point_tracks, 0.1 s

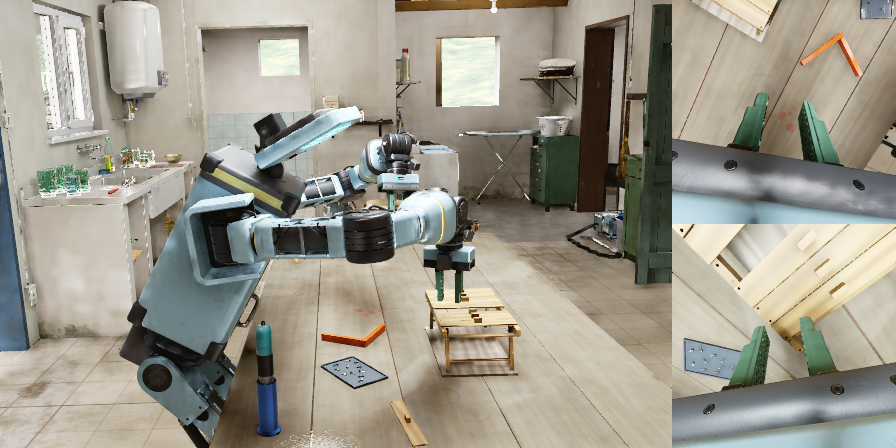R 269 172 1520, 4 98 20, 89 6 -46, 32. L 181 -21 1828, 3 99 -14, -96 -1 -27, 32. Base. Camera 1416, -3 -98 -20
0: (448.0, 246.5, 1.496)
1: (437.9, 294.4, 1.532)
2: (459.0, 296.8, 1.509)
10: (396.7, 174.6, 1.845)
11: (390.0, 215.6, 1.820)
12: (406.9, 215.9, 1.835)
base: (0.000, 0.000, 0.000)

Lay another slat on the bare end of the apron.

0: (442.5, 253.0, 1.451)
1: (431.6, 301.6, 1.491)
2: (453.4, 305.7, 1.458)
10: (396.7, 175.3, 1.845)
11: (389.8, 216.3, 1.821)
12: (406.8, 216.6, 1.835)
